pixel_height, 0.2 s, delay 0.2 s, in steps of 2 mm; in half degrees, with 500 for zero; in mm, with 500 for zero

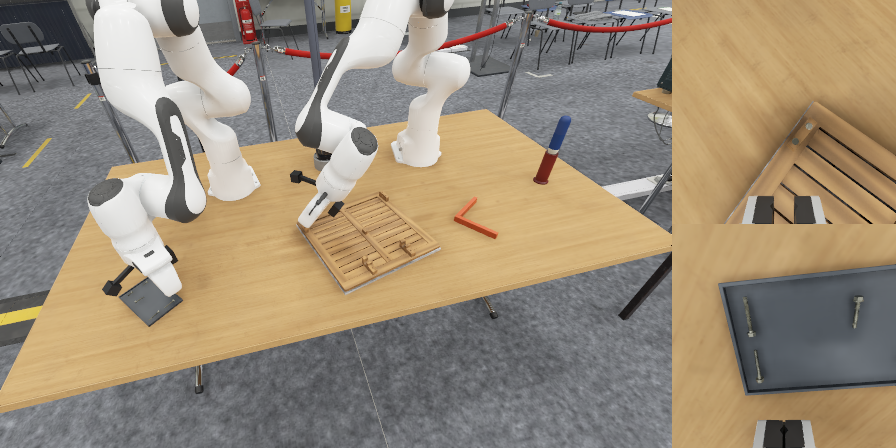R -464 648 550, 2 100 0, -73 2 68, 2. L -89 597 743, -48 86 18, 42 4 91, 12. Camera 1467, -3 65 76, 100 5 0

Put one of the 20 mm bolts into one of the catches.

R197269418508518481499 L333215450511471531500
